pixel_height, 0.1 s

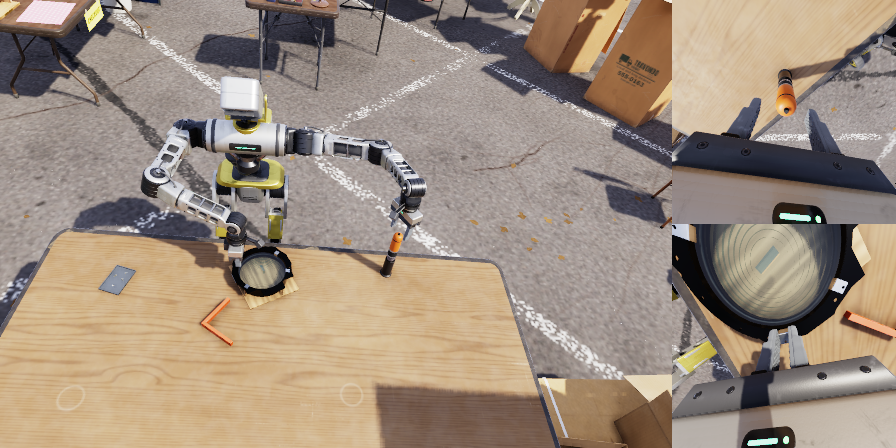R -202 1307 988, 1 100 0, 1 0 -100, 13. L 368 1123 1039, 0 100 0, -54 0 84, 62. Base. Camera 1396, 9 73 68, 99 -12 0

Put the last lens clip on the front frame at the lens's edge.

R238263074500501501487 L399229273 B500500500
